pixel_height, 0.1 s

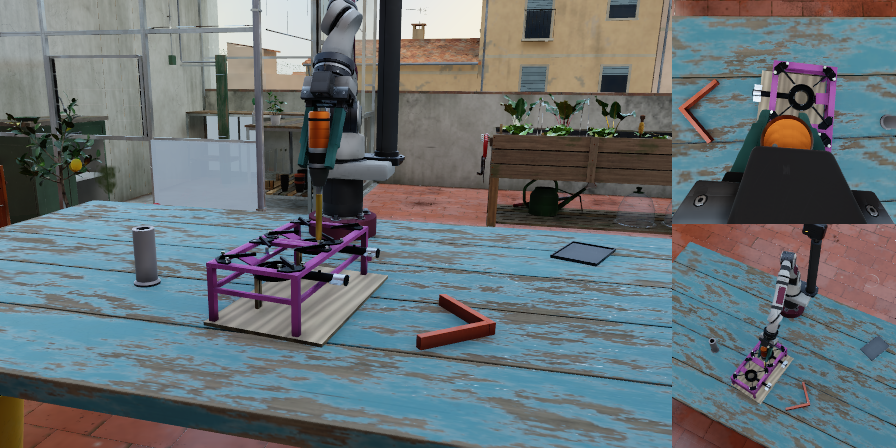R -30 119 902, -16 89 -42, -93 0 36, 35. Camera 364, 0 24 97, 100 -1 0

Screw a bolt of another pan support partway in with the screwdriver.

R316160244500500500466
